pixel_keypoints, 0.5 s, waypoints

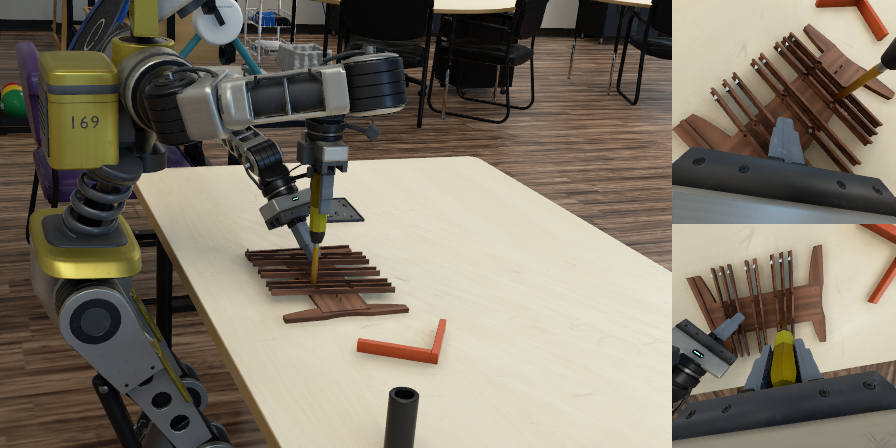R -27 -36 1679, -7 94 34, 37 34 -86, 31. L -45 56 1827, 45 89 -10, -62 23 -75, 0. Base. Camera 1481, 7 -94 -34

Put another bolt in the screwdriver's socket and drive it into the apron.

R489363499481455496489466501 L448462501471547500480542502 B500500500
